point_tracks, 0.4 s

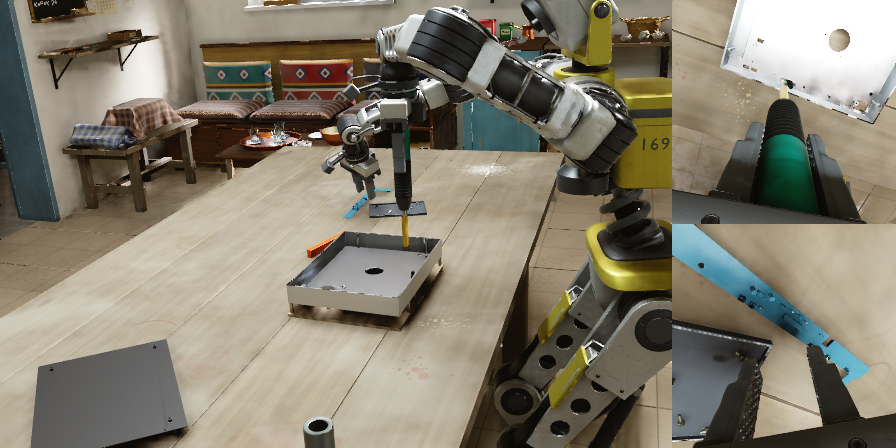R 79 -88 1964, 21 70 69, -63 -44 64, 36. L 119 -111 1330, 7 94 34, 26 -35 90, 31. Base. Camera 647, -7 -94 -34
0: (356.3, 155.6, 1.882)
1: (371.7, 194.2, 1.947)
2: (357.9, 185.6, 1.982)
10: (397.9, 95.3, 1.289)
11: (403.4, 157.8, 1.353)
12: (398.2, 165.6, 1.307)
base: (0.000, 0.000, 0.000)

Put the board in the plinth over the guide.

0: (367.9, 146.0, 1.916)
1: (376.3, 189.0, 1.967)
2: (366.9, 179.2, 2.009)
10: (398.0, 94.9, 1.289)
11: (401.9, 159.8, 1.339)
12: (399.9, 162.8, 1.321)
base: (0.000, 0.000, -0.001)
